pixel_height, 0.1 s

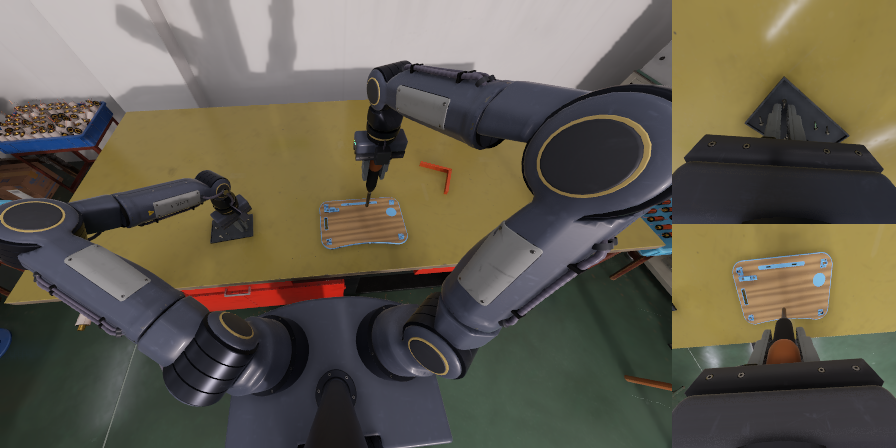R 98 441 414, 0 100 0, 100 0 9, 34. L -335 697 403, 1 100 -1, -67 0 -74, 8. Base. Camera 718, 0 86 51, 100 0 0

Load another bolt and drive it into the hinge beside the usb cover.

R372173278500500500490 L242227014500500500501 B500500500
